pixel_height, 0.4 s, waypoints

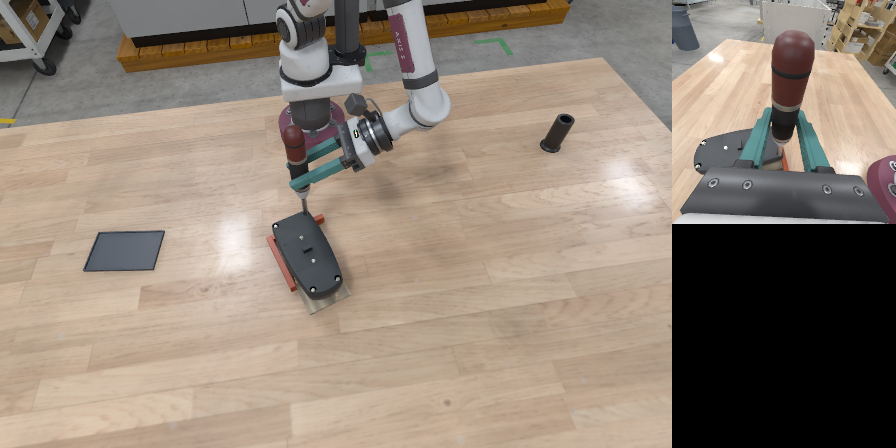R -87 501 444, -89 42 -17, -18 0 98, 34. Camera 697, -3 83 56, 100 3 0

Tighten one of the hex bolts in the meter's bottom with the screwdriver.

R294173197500500499466
